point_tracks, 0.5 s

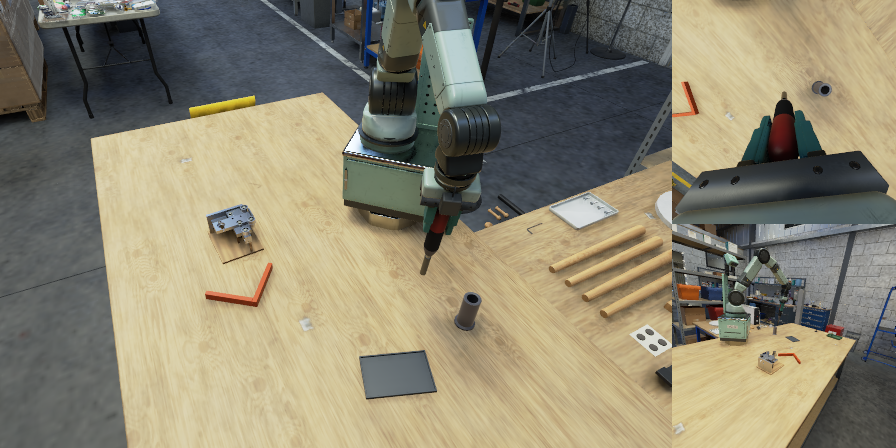R 196 1 821, -2 64 77, 99 11 -6, 31. Camera 841, 1 -75 -66
0: (451.4, 178.7, 0.729)
1: (423.6, 222.2, 0.823)
2: (450.4, 225.1, 0.819)

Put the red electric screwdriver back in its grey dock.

0: (505.5, 188.2, 0.750)
1: (482.4, 235.7, 0.833)
2: (492.9, 236.7, 0.832)
